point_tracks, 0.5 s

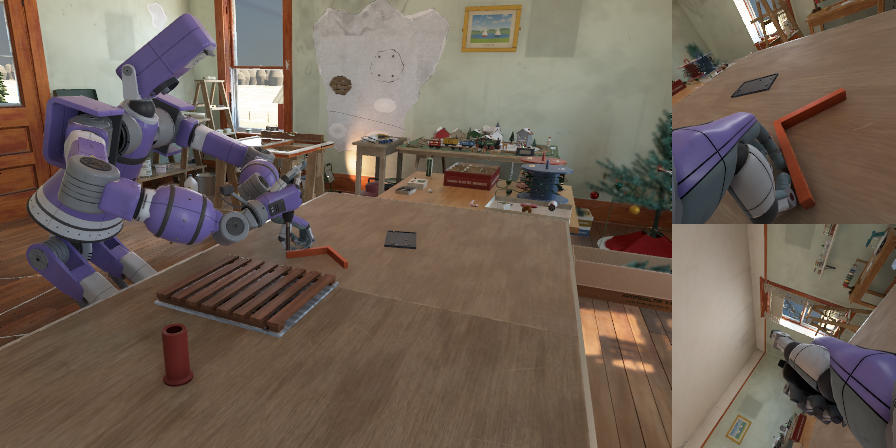R -111 -120 1162, 11 -59 80, 99 -4 -17, 0, tips 67 95 79, 21 34 77, 5 29 63, -11 28 59. L -107 85 1337, 9 99 14, -92 13 -37, 0, tips 17 -36 106, 18 -58 108, 6 -44 74, -10 -40 66. Base. Camera 1237, 2 -96 -29
0: (280.4, 201.6, 1.066)
1: (286.4, 175.2, 1.163)
2: (294.2, 174.7, 1.160)
3: (0.067, 0.095, 0.079)
4: (0.021, 0.034, 0.077)
5: (0.005, 0.029, 0.063)
6: (-0.011, 0.028, 0.059)
10: (293.7, 211.1, 1.321)
11: (294.5, 253.1, 1.334)
12: (301.1, 252.0, 1.341)
13: (0.017, -0.036, 0.106)
14: (0.018, -0.058, 0.108)
15: (0.006, -0.044, 0.074)
16: (-0.010, -0.040, 0.066)
base: (0.000, 0.000, 0.000)

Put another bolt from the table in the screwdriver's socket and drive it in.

0: (280.3, 201.2, 1.065)
1: (286.3, 174.9, 1.163)
2: (294.1, 174.5, 1.160)
3: (0.064, 0.096, 0.079)
4: (0.021, 0.034, 0.073)
5: (0.005, 0.031, 0.061)
6: (-0.011, 0.029, 0.058)
10: (293.8, 212.9, 1.322)
11: (294.6, 254.9, 1.335)
12: (301.3, 253.8, 1.342)
13: (0.018, -0.036, 0.106)
14: (0.018, -0.058, 0.109)
